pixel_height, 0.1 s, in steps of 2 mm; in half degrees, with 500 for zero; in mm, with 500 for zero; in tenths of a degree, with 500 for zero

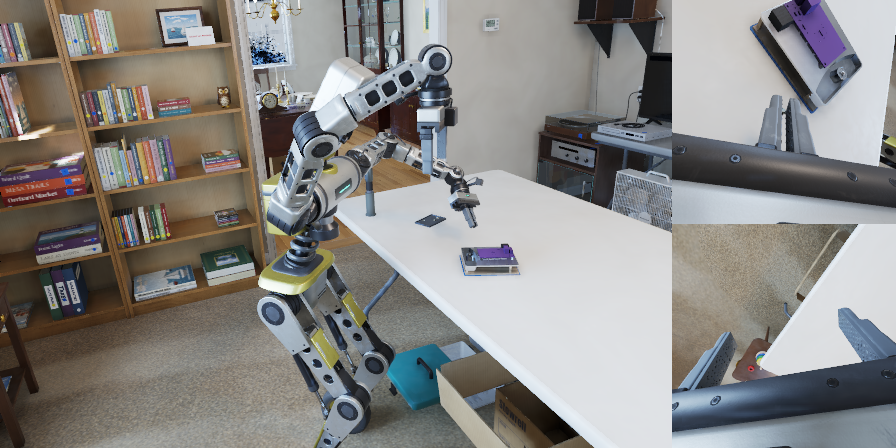R 193 303 1095, 0 100 1, 41 -1 91, 110. L 444 734 1751, 18 68 -71, -81 -30 -50, 6. Base. Camera 1580, -3 37 93, 100 8 0

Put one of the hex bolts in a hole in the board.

R434159638 L481227425486508486499 B500500500
